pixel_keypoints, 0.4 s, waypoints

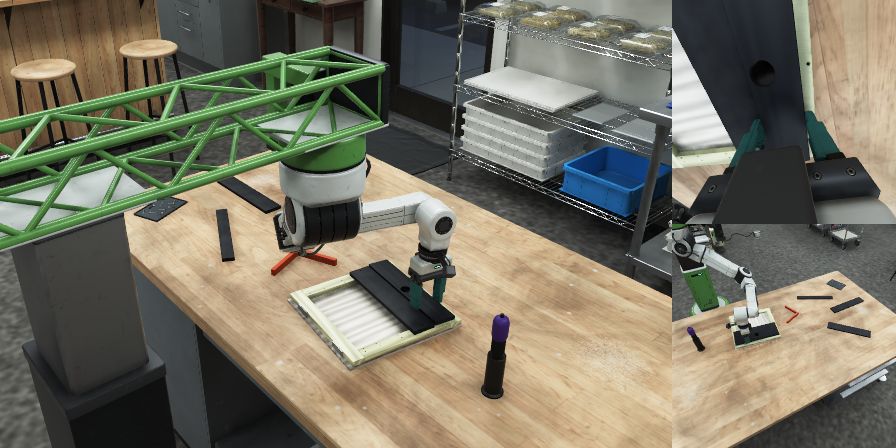R 223 186 1766, -5 89 46, 86 -20 47, 59. Base. Camera 1077, -1 -87 -49

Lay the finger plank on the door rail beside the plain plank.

R594548499573618499603603502 B500500500
